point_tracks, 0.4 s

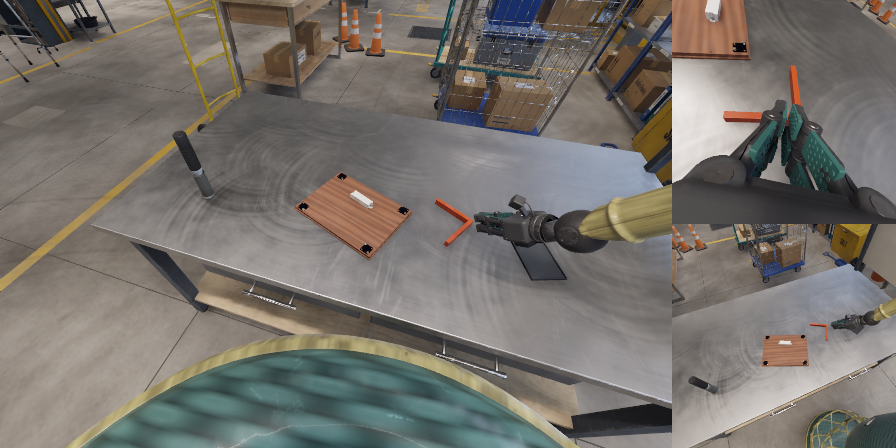R 412 -5 762, -33 -8 94, 90 -34 29, 6. Camera 663, 0 -64 -77
0: (525.2, 225.4, 0.649)
1: (479.2, 223.0, 0.758)
2: (486.2, 219.8, 0.765)

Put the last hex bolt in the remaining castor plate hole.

0: (481.1, 198.2, 0.688)
1: (444.8, 206.5, 0.798)
2: (449.6, 203.6, 0.804)
